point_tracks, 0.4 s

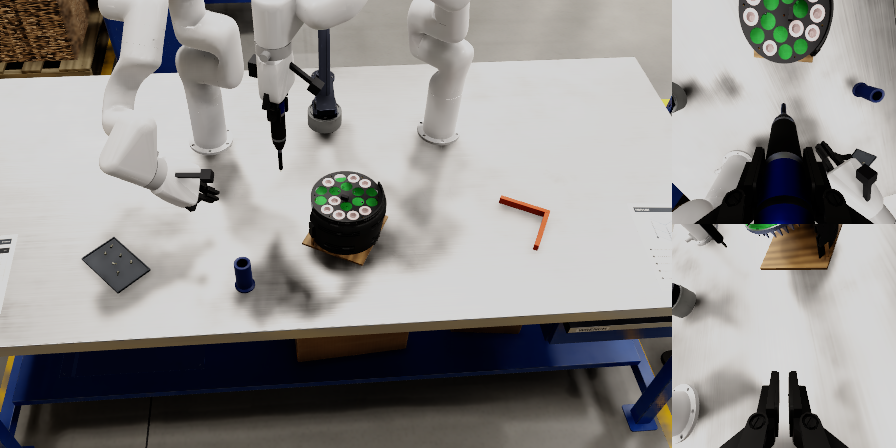R -309 -72 1661, 63 26 73, -4 95 -30, 8. L -130 -260 1537, -1 66 75, -33 71 -63, 34. Camera 1337, 2 -66 -75
0: (166.7, 177.8, 1.573)
1: (207.4, 187.6, 1.665)
2: (206.3, 198.5, 1.657)
10: (273.6, 61.4, 1.447)
11: (271.9, 113.8, 1.520)
12: (281.1, 99.2, 1.554)

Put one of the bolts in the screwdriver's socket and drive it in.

0: (141.9, 187.7, 1.554)
1: (177.4, 202.6, 1.656)
2: (170.8, 212.8, 1.653)
10: (309.5, 60.4, 1.453)
11: (306.4, 107.2, 1.539)
12: (313.4, 103.6, 1.548)
